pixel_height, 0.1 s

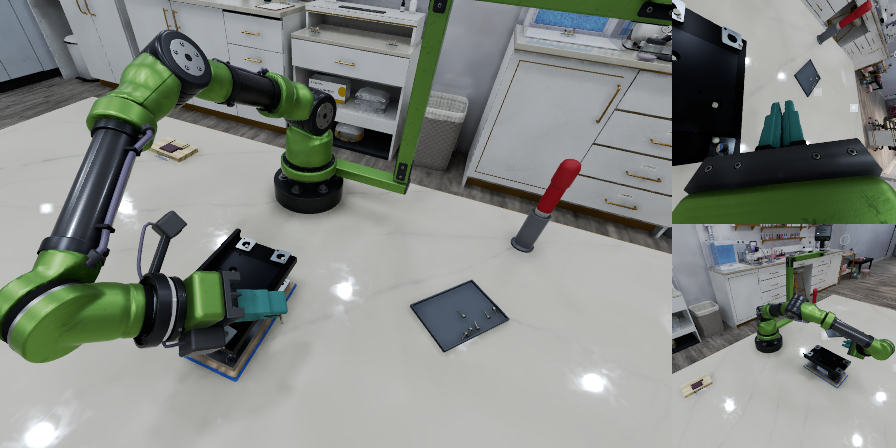R -59 362 244, 71 55 44, 66 -74 -13, 6. Camera 500, 4 67 74, 100 -6 0

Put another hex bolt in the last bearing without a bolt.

R260302141511514501494
